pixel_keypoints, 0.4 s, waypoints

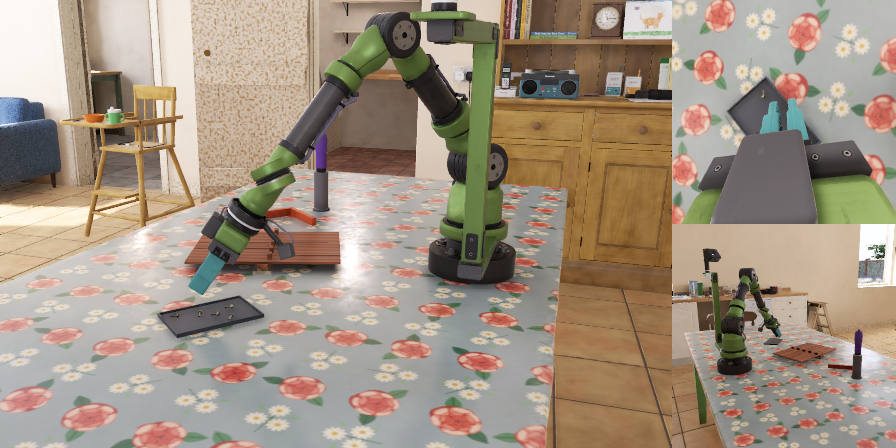R -226 97 1057, -58 79 21, -3 -28 96, 14. Camera 426, 0 -96 -27

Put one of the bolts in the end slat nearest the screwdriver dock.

R409507502364591505369580505
